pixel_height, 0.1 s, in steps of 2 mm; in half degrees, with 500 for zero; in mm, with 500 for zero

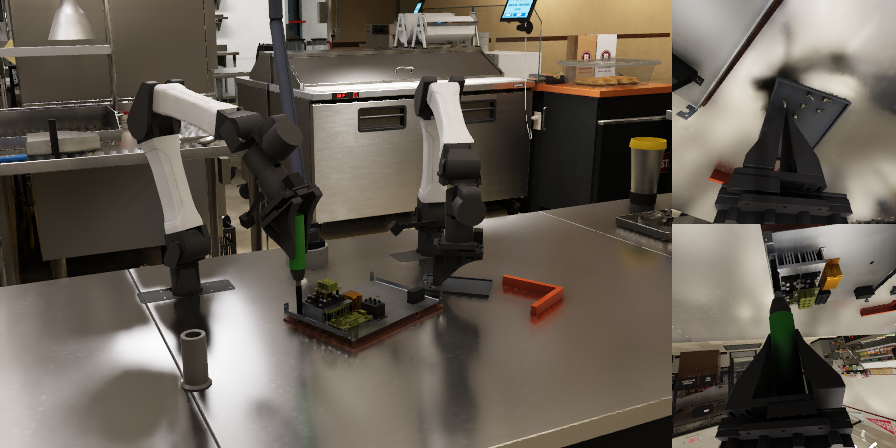R -79 401 1280, 51 77 -38, 60 -1 80, 30. L 202 525 1455, 0 100 -1, 18 1 98, 5. Camera 1307, 0 26 96, 100 2 0

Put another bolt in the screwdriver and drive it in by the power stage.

R296251452500500500490 L435279391500500500500
